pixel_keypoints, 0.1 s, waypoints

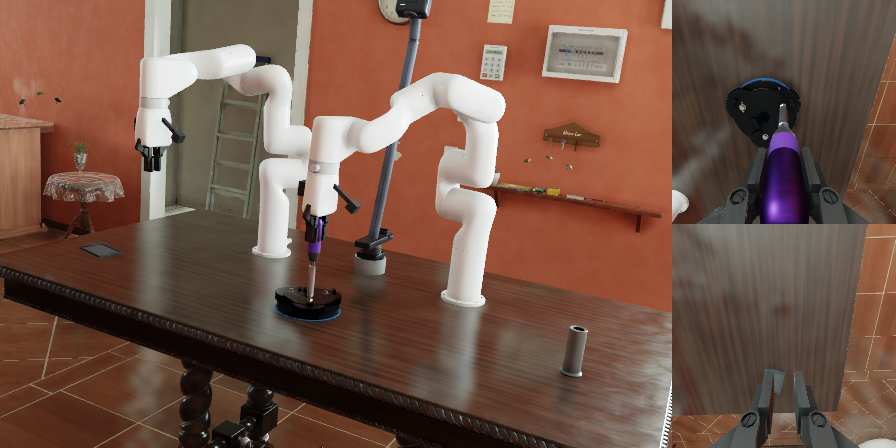R -508 -171 1948, -8 97 23, -50 16 -85, 20. L -50 17 1742, -12 96 24, -46 16 -87, 33. Camera 649, 9 -97 -23

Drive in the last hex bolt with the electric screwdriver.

R318342500321406498313408502 L485441501477513509481510493
